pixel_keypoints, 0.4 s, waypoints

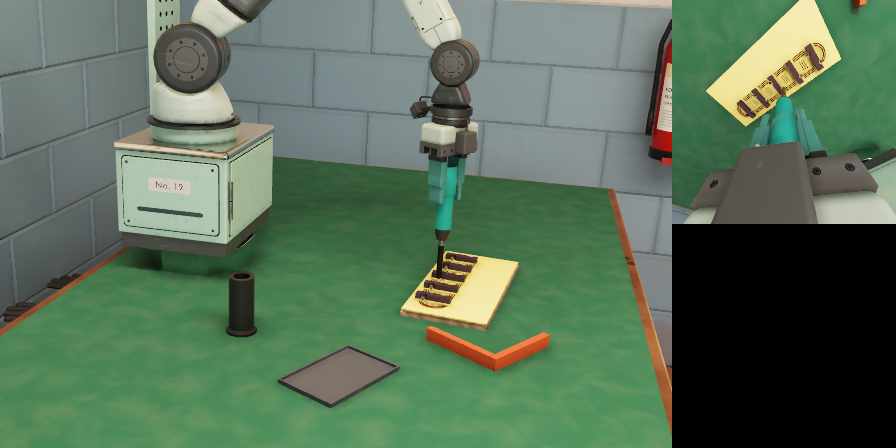R 187 -52 1429, -4 96 29, -73 17 -66, 34. Camera 552, 4 -95 -31

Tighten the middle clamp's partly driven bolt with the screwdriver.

R612354501610455493603457509
